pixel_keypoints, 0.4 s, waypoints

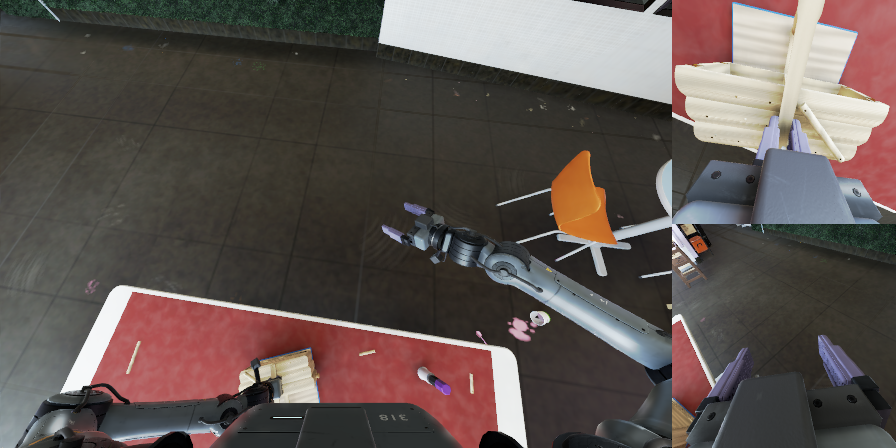R 187 -18 679, -60 -37 71, 71 -66 26, 94. L -223 569 808, -1 37 93, -98 20 -9, 17. Base. Head 0 69. Camera 1120, 0 -36 -93

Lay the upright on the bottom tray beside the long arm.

L429749504434734504442731503 B500500500 E500500
